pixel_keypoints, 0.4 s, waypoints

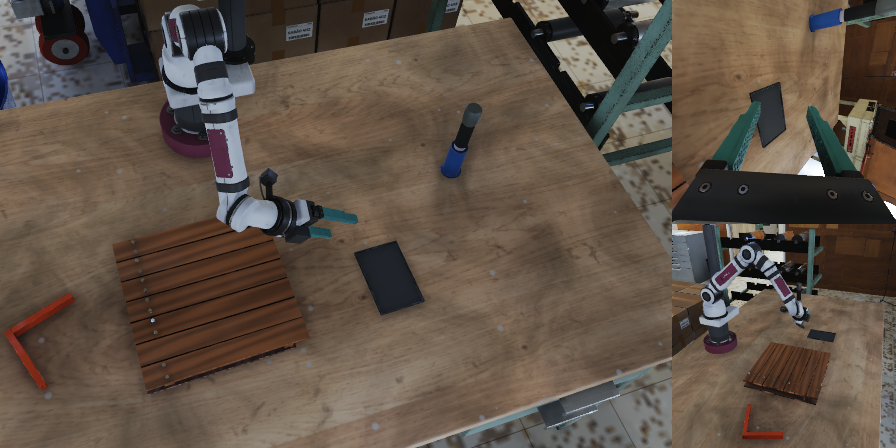R 4 4 1268, 68 11 72, 70 -39 -60, 60. Camera 1210, 8 -52 -85

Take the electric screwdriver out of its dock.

R500466522529466522561465511
